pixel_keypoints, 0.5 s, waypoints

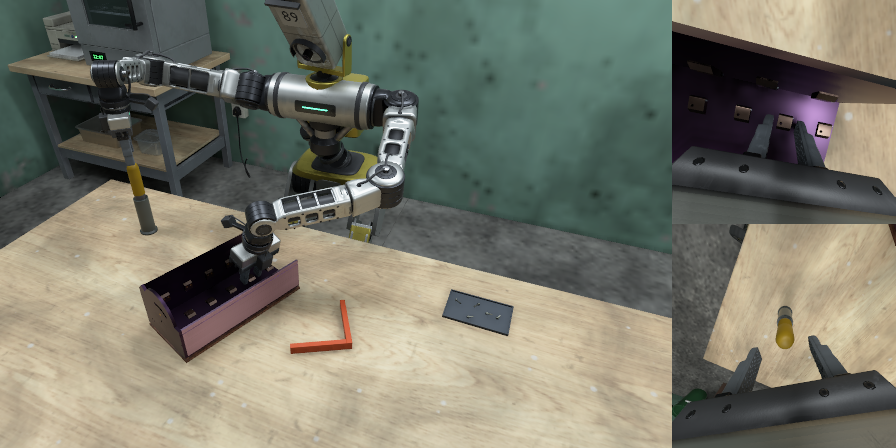R -533 -180 1263, -1 81 58, 35 55 -76, 66. L -208 124 1199, -23 65 72, 70 -41 59, 30. Base. Camera 824, 1 -82 -58

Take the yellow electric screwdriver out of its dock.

R290380541 L420502469 B500500500
